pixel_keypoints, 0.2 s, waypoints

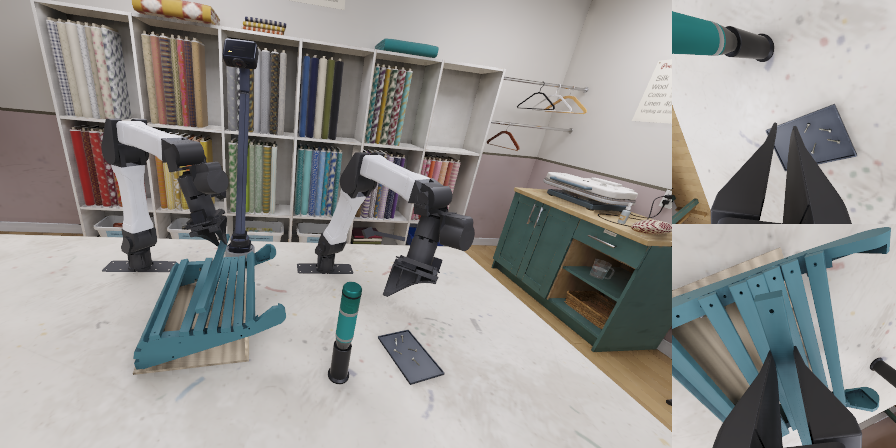R -313 48 825, 22 92 32, 97 -25 5, 18. L 119 157 706, -34 94 -1, 24 10 97, 14. Camera 556, 11 -92 -37

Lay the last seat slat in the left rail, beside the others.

R364469502369534496379532498 L571552482557621503554627495
